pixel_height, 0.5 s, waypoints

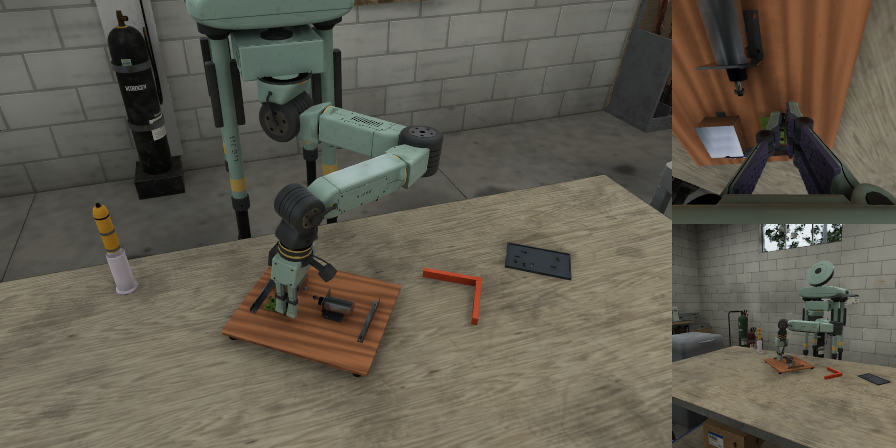R -107 724 729, -15 99 2, -39 -4 -92, 6. Base. Camera 779, -1 58 81, 100 1 0

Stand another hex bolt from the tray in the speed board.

R288307047500500500494
